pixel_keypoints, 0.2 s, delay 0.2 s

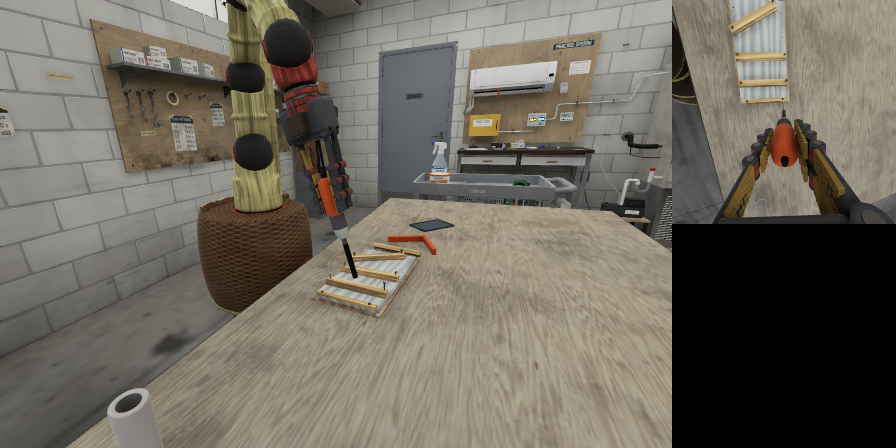R -7 -43 574, 27 94 20, 83 -13 -54, 33. Base. Camera 1141, -3 -95 -29

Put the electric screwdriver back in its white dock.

R443360344455472342464470371
